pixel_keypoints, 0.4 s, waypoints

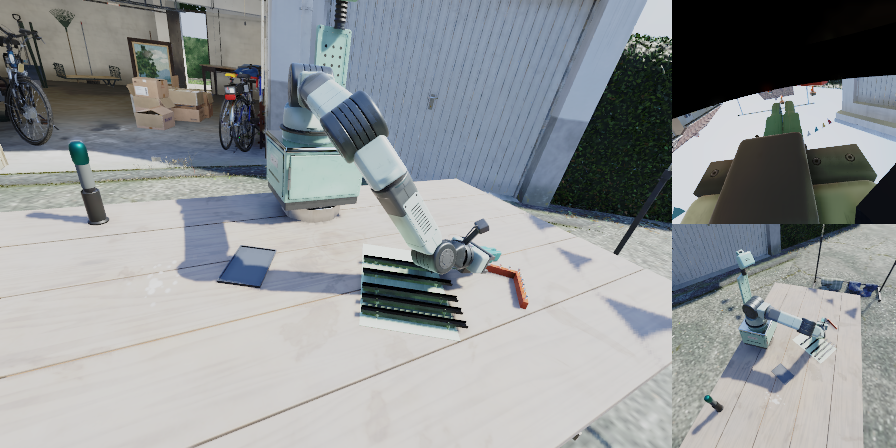R 408 79 787, 86 5 51, -43 -47 77, 5. Camera 451, 11 -88 -47

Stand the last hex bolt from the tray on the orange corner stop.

R625548513660553508650542515
